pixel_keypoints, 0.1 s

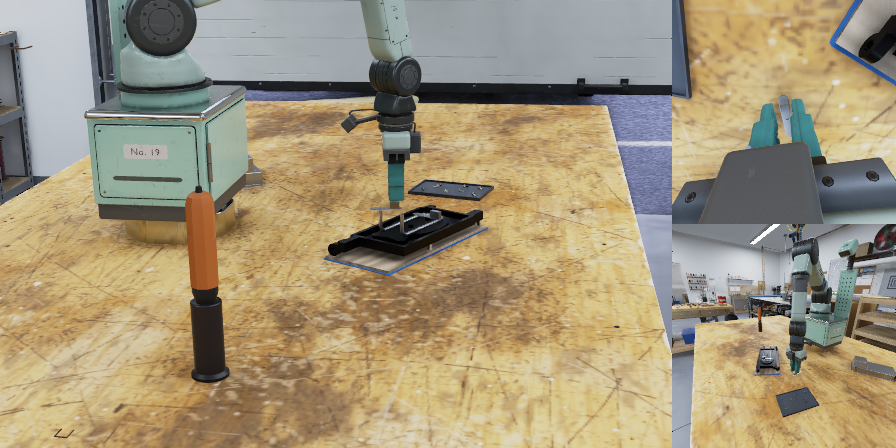R 114 -60 1985, 3 95 30, -2 30 -95, 18. Camera 570, -2 -95 -30

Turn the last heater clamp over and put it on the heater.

R558361501
